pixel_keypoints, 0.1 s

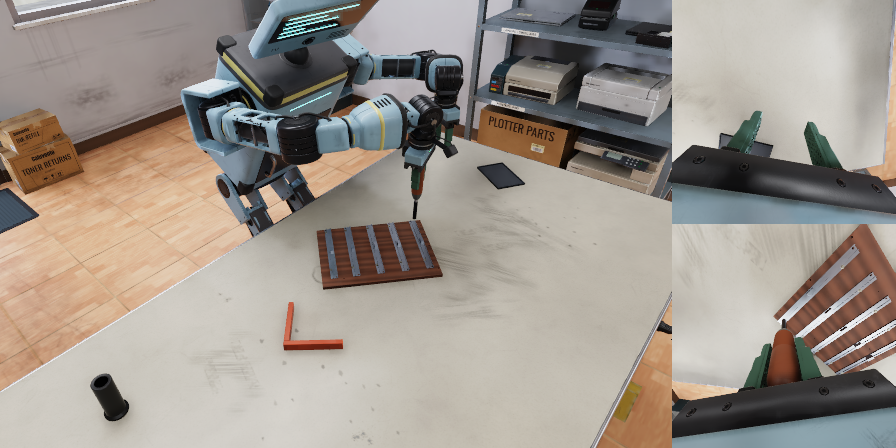R 222 -118 1302, 5 72 70, -46 64 -62, 31. L 346 -271 1564, 5 81 58, -29 -55 78, 60. Base. Camera 851, -5 -81 -59

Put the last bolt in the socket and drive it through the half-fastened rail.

R584380501582432494579438508 L607323501599368499609382504
